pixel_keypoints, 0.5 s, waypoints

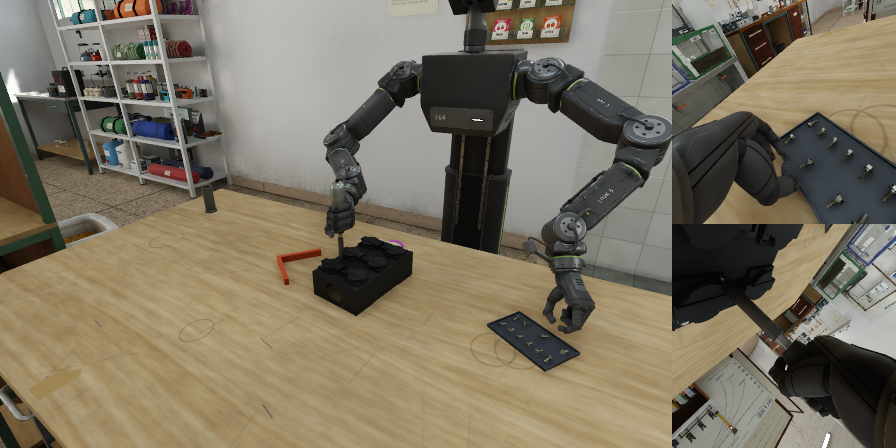R -31 10 900, -77 38 -52, 64 43 -64, 0, tips 31 55 85, 16 28 63, 5 26 63, -7 22 60, -18 22 59. L 446 211 807, -29 90 32, -27 -39 88, 4, tips 15 -28 90, 15 -51 92, 5 -37 62, -9 -34 56, -18 -33 50. Base. Camera 577, -5 -91 -42

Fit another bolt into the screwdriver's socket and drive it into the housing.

R523482502482507503487513503t498504498i501509482m500512483r499514483l499510479 L745577500713648497720657503t500500500i500500500m500500500l500500500 B500500500
